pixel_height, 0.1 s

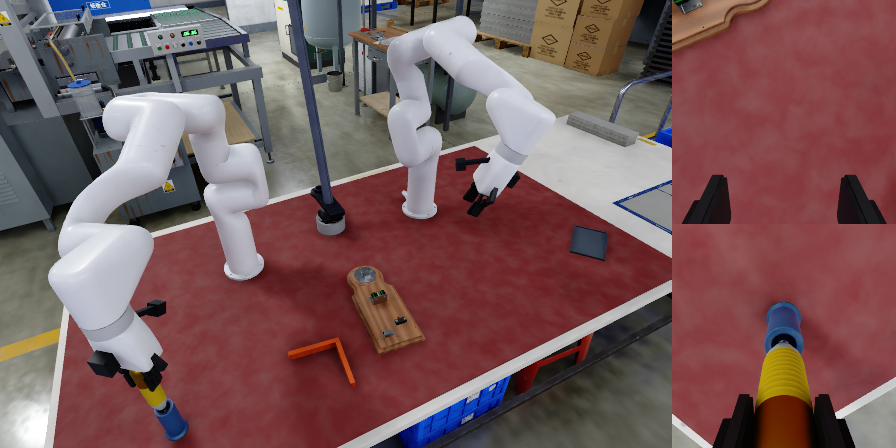R -397 647 424, 1 100 0, 97 -1 -24, 34. L 336 618 896, -42 91 3, 10 1 100, 60. Camera 858, -3 60 80, 100 6 0

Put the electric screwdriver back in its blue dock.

R143376204500500500487 L473201240
